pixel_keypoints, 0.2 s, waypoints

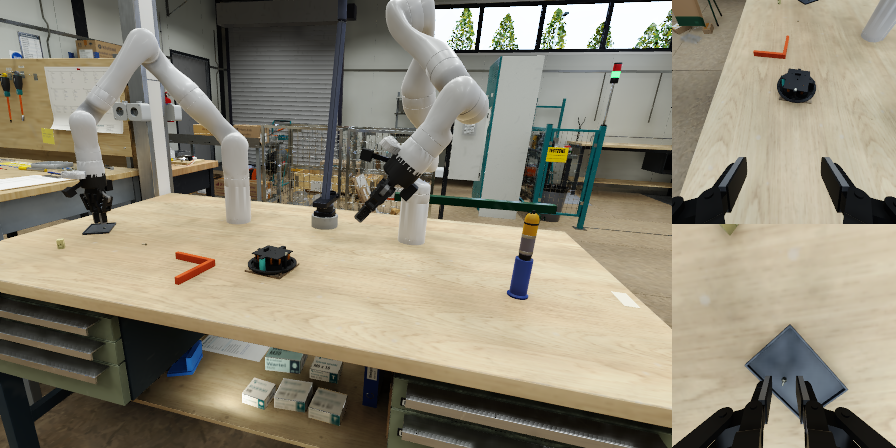R -806 -27 1245, -1 96 28, -92 -12 37, 26. L 67 -31 843, -62 69 38, 26 -27 93, 76. Camera 410, 3 -96 -29

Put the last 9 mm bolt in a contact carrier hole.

R258434499268487497261484501
